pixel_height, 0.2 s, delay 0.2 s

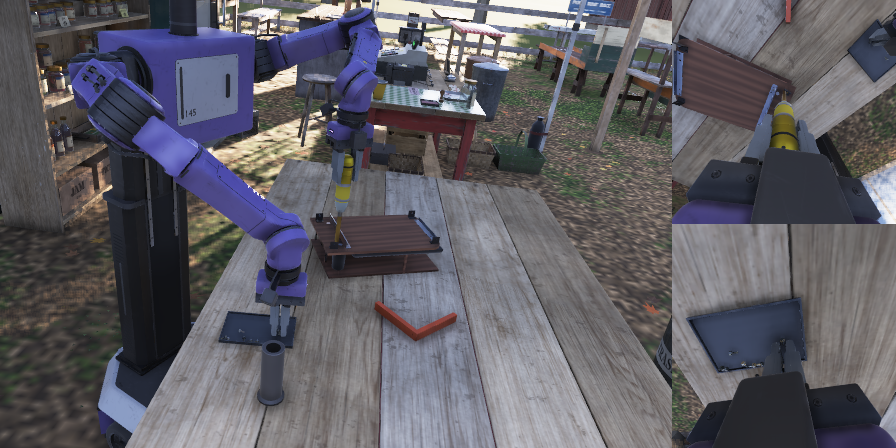R -50 659 830, 0 100 0, 100 0 1, 8. L 63 420 1095, 0 100 -1, -88 -1 -48, 34. Base. Camera 685, 4 45 89, 100 -10 0

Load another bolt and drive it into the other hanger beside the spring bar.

R278331019500499500501 L344174265500500500467 B500500500
